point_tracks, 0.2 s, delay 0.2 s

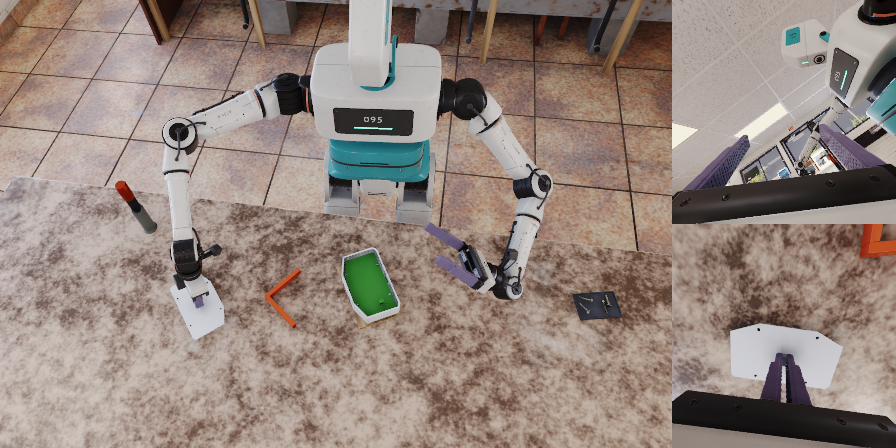R -405 227 1537, -8 61 79, 51 71 -49, 7. L 247 49 1300, -81 -47 -36, -4 -56 83, 128. Base. Camera 2176, -7 -53 -84
0: (191.3, 279.1, 1.442)
1: (195.1, 296.9, 1.544)
2: (198.7, 304.1, 1.530)
10: (469.4, 264.2, 1.343)
11: (429.1, 226.0, 1.361)
12: (441.1, 261.3, 1.239)
base: (0.000, 0.000, 0.000)

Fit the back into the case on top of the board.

0: (189.4, 275.7, 1.425)
1: (194.1, 294.7, 1.525)
2: (196.6, 300.3, 1.515)
10: (474.1, 258.8, 1.341)
11: (434.6, 221.0, 1.358)
12: (440.7, 256.6, 1.250)
